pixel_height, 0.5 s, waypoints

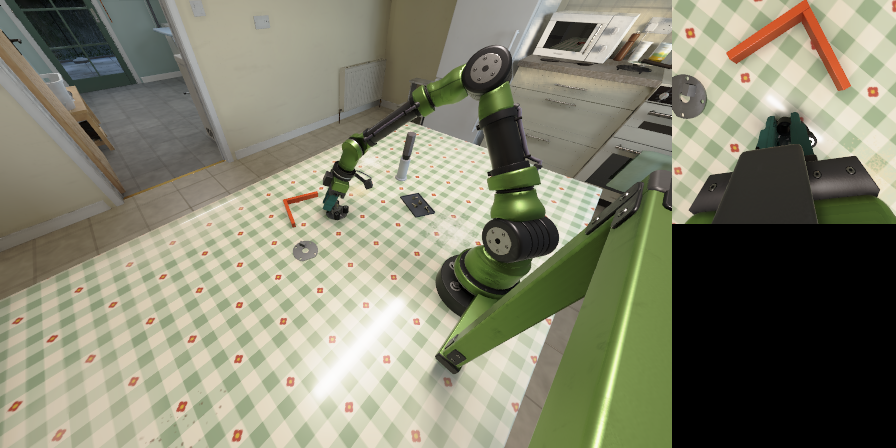R -29 505 573, -37 93 -2, -4 0 100, 20. Camera 547, 0 73 69, 100 0 0

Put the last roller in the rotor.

R326205033501500481480
